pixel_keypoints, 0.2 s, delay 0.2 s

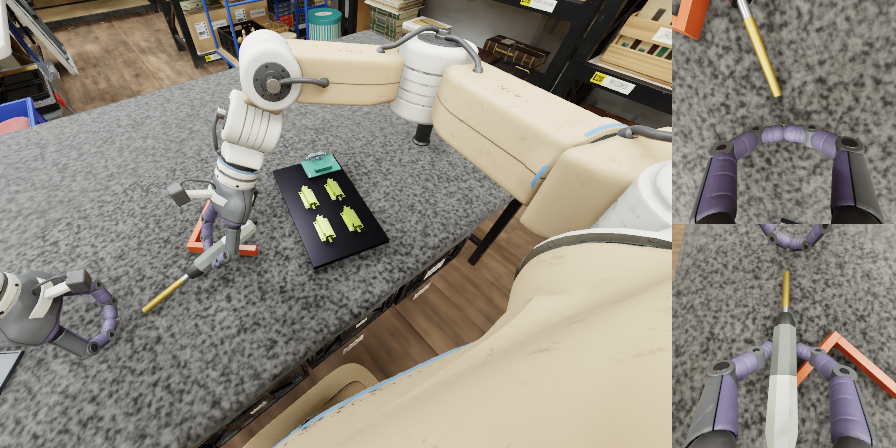R -209 52 481, -41 79 45, -61 -61 50, 20, tips 0 -18 146, 0 18 145. L -347 153 445, 23 45 86, 36 78 -51, 0, tips 0 7 130, 0 -6 130. Base. Head -37 52. Camera 466, 0 -61 -79

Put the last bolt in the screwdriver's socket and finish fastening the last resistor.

R394457502379551510374537494t500534481i500455470 L214622545298649538294634536t500492495i500513492 B500500500
